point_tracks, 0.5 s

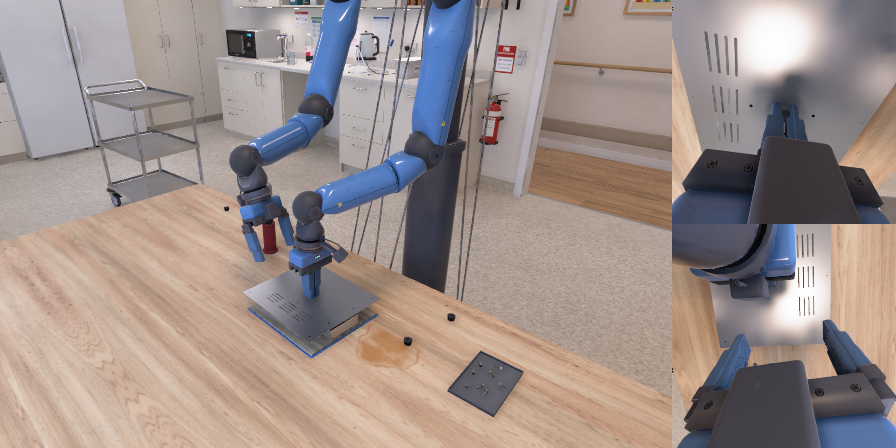R -149 61 1109, 29 94 19, -64 34 -69, 94. L -60 164 1106, 0 90 44, 72 -30 62, 7. Base. Camera 694, 0 -90 -44
0: (258.4, 201.3, 1.086)
1: (290.5, 239.3, 1.148)
2: (256.4, 256.8, 1.069)
10: (309.2, 247.3, 1.054)
11: (314.7, 288.0, 1.115)
12: (306.2, 292.4, 1.098)
base: (0.000, 0.000, 0.000)

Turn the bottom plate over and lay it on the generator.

0: (258.5, 201.2, 1.086)
1: (290.6, 239.2, 1.148)
2: (256.5, 256.7, 1.070)
10: (309.6, 248.1, 1.054)
11: (313.9, 289.3, 1.113)
12: (307.7, 292.5, 1.100)
